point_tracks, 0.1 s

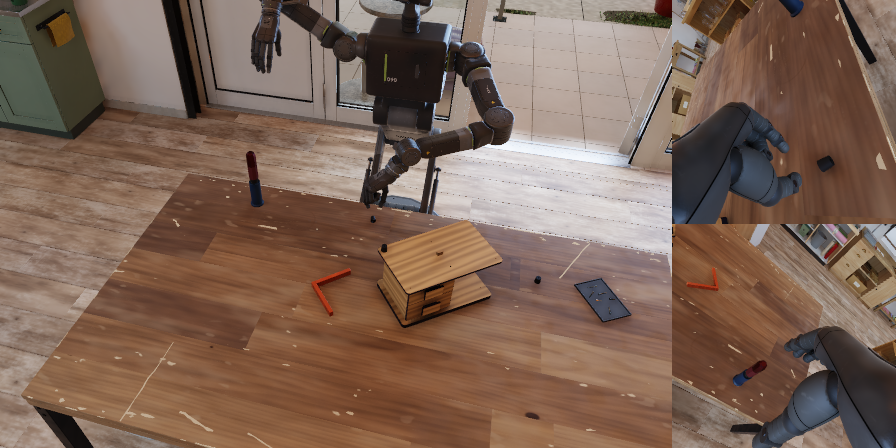R -203 -525 1756, 1 73 68, -26 66 -70, 96, tips 15 -12 123, 21 106 124, 4 106 125, -13 107 122, -28 104 102. L 130 -67 1847, 2 84 55, 100 -6 6, 15, tips 15 -26 124, 15 -68 126, 6 -44 74, -10 -40 66, -22 -39 59. Base. Camera 2065, -1 -73 -69
0: (268.5, 23.5, 1.674)
1: (278.1, 52.0, 1.796)
2: (265.8, 68.3, 1.715)
3: (0.015, -0.012, 0.123)
4: (0.021, 0.106, 0.124)
5: (0.004, 0.106, 0.125)
6: (-0.013, 0.107, 0.122)
7: (-0.028, 0.104, 0.102)
10: (373.9, 171.9, 1.781)
11: (378.5, 202.9, 1.848)
12: (368.3, 203.6, 1.846)
13: (0.015, -0.026, 0.124)
14: (0.015, -0.068, 0.126)
15: (0.006, -0.044, 0.074)
16: (-0.010, -0.040, 0.066)
17: (-0.022, -0.039, 0.059)
base: (0.000, 0.000, 0.000)

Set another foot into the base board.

0: (268.6, 23.4, 1.674)
1: (278.1, 52.0, 1.796)
2: (265.8, 68.3, 1.715)
10: (374.0, 171.9, 1.783)
11: (378.5, 203.1, 1.849)
12: (368.3, 203.8, 1.847)
